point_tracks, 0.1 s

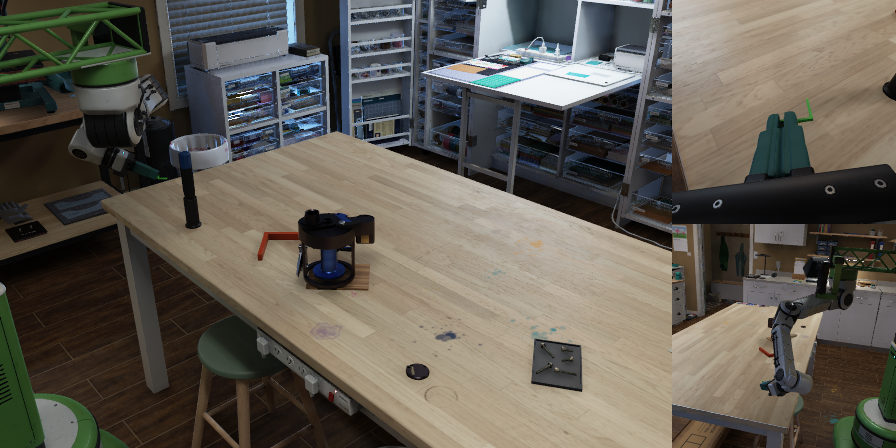R -577 -159 2173, 88 37 30, 20 30 -93, 4. Base. Camera 896, -2 -90 -44
0: (115.5, 157.7, 2.137)
1: (152.7, 171.9, 2.184)
2: (152.3, 173.7, 2.162)
base: (0.000, 0.000, 0.000)

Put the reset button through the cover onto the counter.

0: (122.1, 147.5, 2.098)
1: (159.1, 164.1, 2.145)
2: (159.2, 164.7, 2.126)
